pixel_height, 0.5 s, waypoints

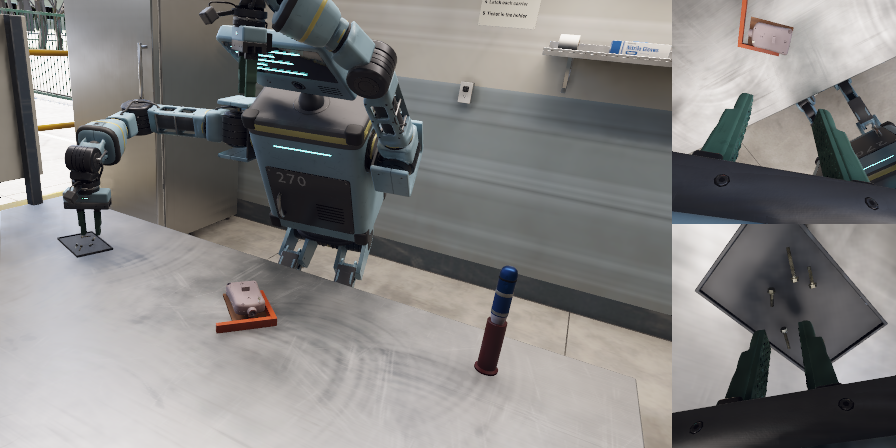R -639 564 1290, -1 100 5, -98 0 -21, 26. L -175 111 1048, -1 100 0, -37 0 93, 53. Base. Camera 603, 3 35 94, 100 -10 0

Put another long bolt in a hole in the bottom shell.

R090231034500500500494 L246088492500500500500 B500500500
